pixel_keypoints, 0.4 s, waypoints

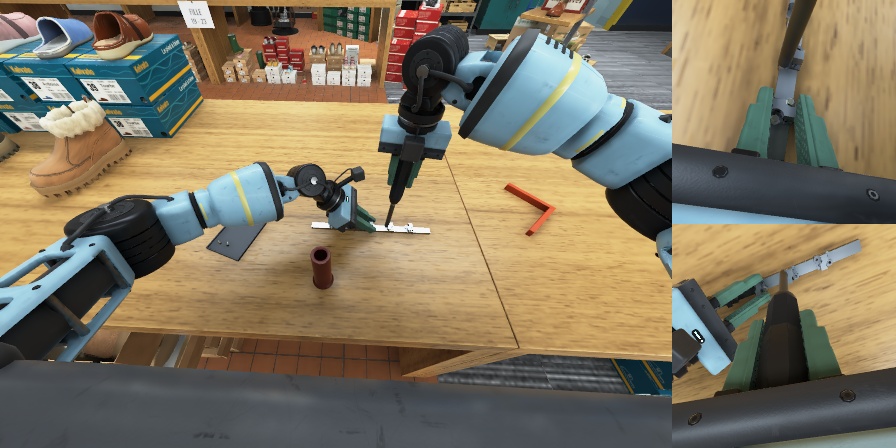R 133 -92 475, 0 61 79, 98 17 -13, 27. L 89 0 595, 74 45 51, -6 79 -60, 19. Base. Camera 1257, 0 -61 -80

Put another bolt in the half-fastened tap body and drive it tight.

R579353511558434504567436511 L499465499533503509533494490 B500500500
